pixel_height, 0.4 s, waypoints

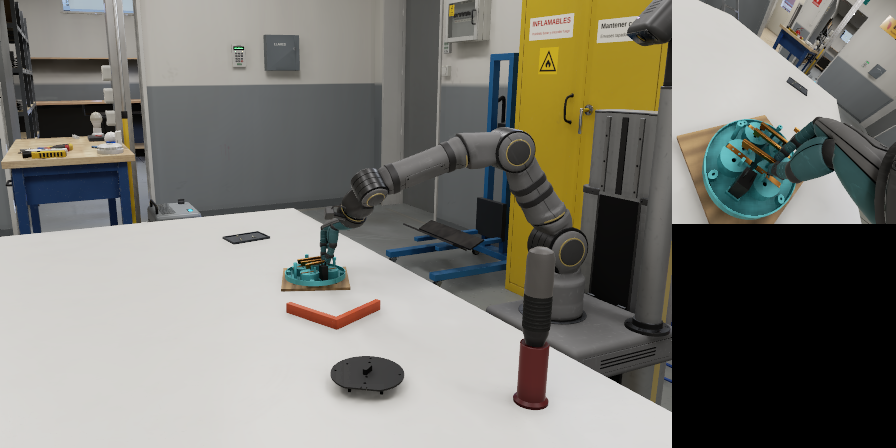R -25 397 1321, -19 98 -4, -42 -5 91, 0, tips 13 30 105, 13 48 106, 5 37 55. Base. Camera 448, 0 23 97, 100 1 0

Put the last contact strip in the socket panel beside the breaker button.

R325258051500499500507t500495499i499504500m500500504 B500500500
